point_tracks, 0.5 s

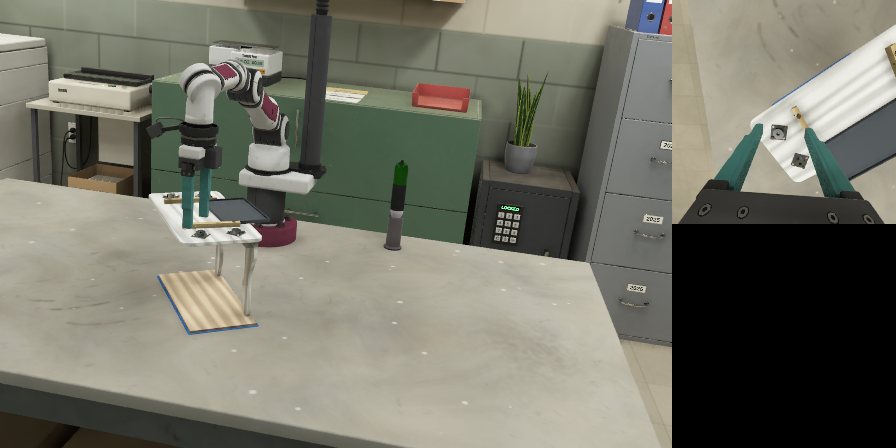R -260 -15 1365, -9 94 32, 24 -29 92, 60. Camera 669, 9 -94 -32
0: (197.1, 151.9, 1.326)
1: (185.6, 221.1, 1.327)
2: (203.8, 208.9, 1.402)

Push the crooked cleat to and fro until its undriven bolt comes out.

0: (211.3, 147.3, 1.371)
1: (190.1, 211.1, 1.384)
2: (226.8, 205.8, 1.435)
